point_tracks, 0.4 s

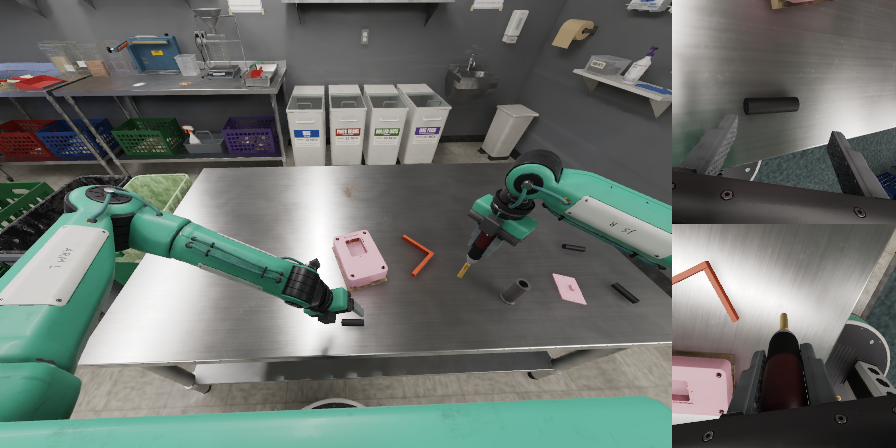R 353 57 562, -1 70 71, 53 61 -59, 30. L 25 248 632, 49 55 68, 87 -29 -39, 82. Base. Camera 709, 0 -70 -72
0: (505.5, 209.6, 0.477)
1: (470.3, 239.5, 0.577)
2: (488.7, 253.1, 0.547)
10: (321.2, 298.7, 0.551)
11: (361.1, 310.6, 0.612)
12: (328.1, 315.5, 0.652)
base: (0.000, 0.000, 0.000)

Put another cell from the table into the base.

0: (505.7, 209.4, 0.476)
1: (474.0, 242.0, 0.570)
2: (484.9, 250.0, 0.553)
10: (320.2, 304.5, 0.565)
11: (359.0, 318.1, 0.623)
12: (326.3, 324.5, 0.658)
